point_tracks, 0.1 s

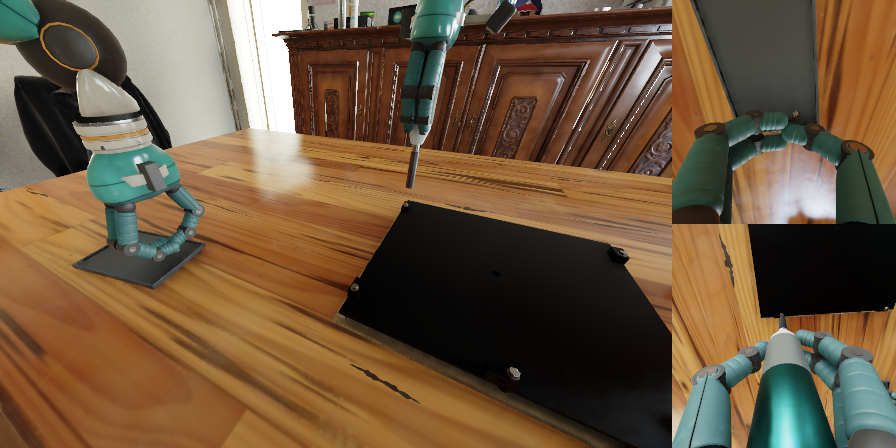R 128 -159 367, -1 85 52, -48 45 -75, 24, tips 0 -22 145, 12 19 146, -12 18 146. L -236 36 349, 2 84 54, 46 -49 74, 0, tips 0 6 129, 12 -5 131, -12 -4 129. Base. Camera 1002, 0 -84 -54
0: (437.0, 18.0, 0.305)
1: (421.5, 117.9, 0.384)
2: (415.4, 121.5, 0.351)
3: (0.000, -0.022, 0.145)
4: (0.012, 0.019, 0.146)
5: (-0.012, 0.018, 0.146)
10: (133.4, 168.3, 0.284)
11: (179.2, 244.0, 0.356)
12: (166.0, 251.7, 0.341)
13: (0.000, 0.006, 0.129)
14: (0.012, -0.005, 0.131)
15: (-0.012, -0.004, 0.129)
base: (0.000, 0.000, 0.000)

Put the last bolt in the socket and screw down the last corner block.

0: (436.9, 17.2, 0.304)
1: (420.5, 118.0, 0.377)
2: (416.5, 120.3, 0.356)
3: (0.000, 0.001, 0.135)
4: (0.012, -0.001, 0.138)
5: (-0.012, 0.002, 0.140)
10: (125.6, 156.8, 0.273)
11: (182.3, 237.7, 0.342)
12: (167.8, 245.3, 0.329)
13: (0.000, 0.004, 0.127)
14: (0.012, -0.002, 0.129)
